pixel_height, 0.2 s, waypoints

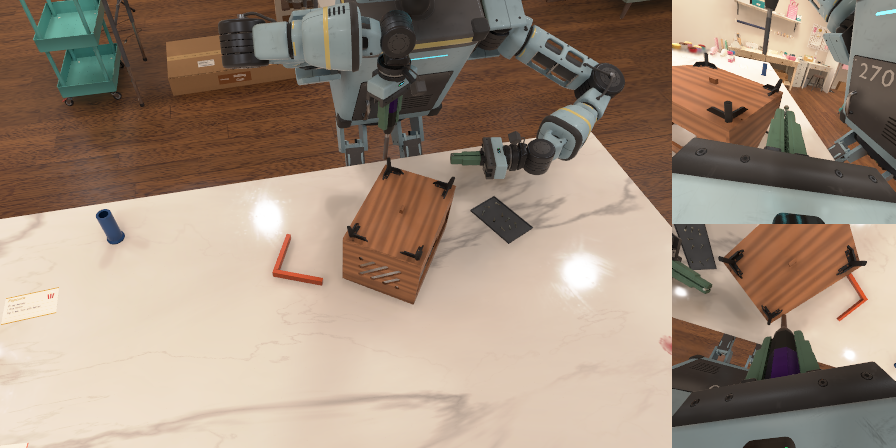R 114 720 921, -1 100 0, -70 -1 -72, 29. L 302 886 971, -100 7 6, 6 0 100, 2. Base. Camera 1082, -1 76 65, 100 1 0

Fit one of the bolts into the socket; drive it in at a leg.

R410114364500500500471 L454158196500500500503 B500500500
